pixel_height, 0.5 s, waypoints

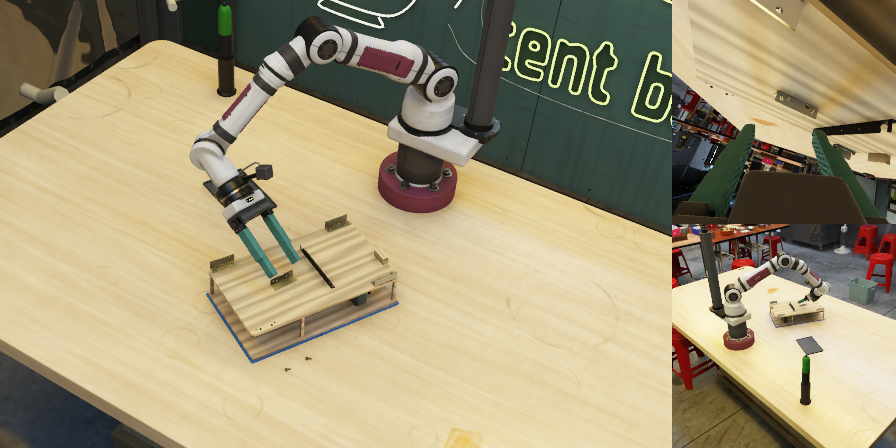R -34 1187 1232, 58 58 -57, 55 23 80, 60. Camera 1301, 4 66 75, 100 -5 0

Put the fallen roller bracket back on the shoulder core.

R281264118514459559500
